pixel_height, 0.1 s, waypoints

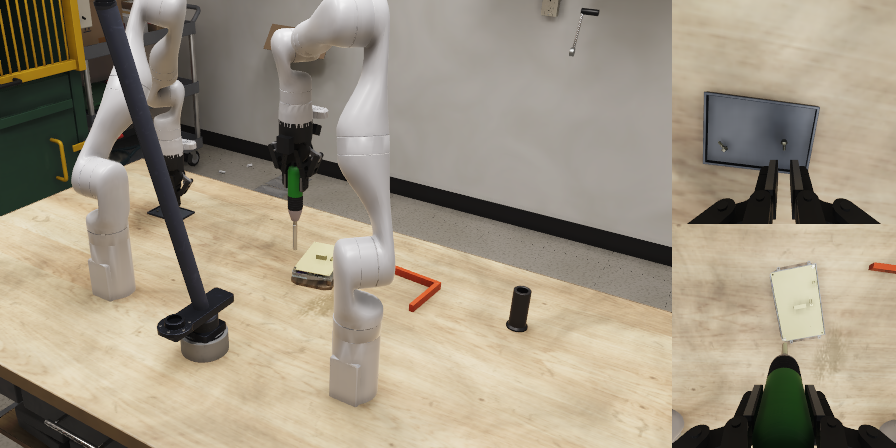R -78 644 1509, -1 100 2, 87 2 -49, 36. L -443 857 1845, 0 100 0, 93 0 -37, 10. Camera 917, 1 45 89, 100 -2 0

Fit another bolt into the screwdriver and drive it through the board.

R294178274500500500490 L173198060500500500503
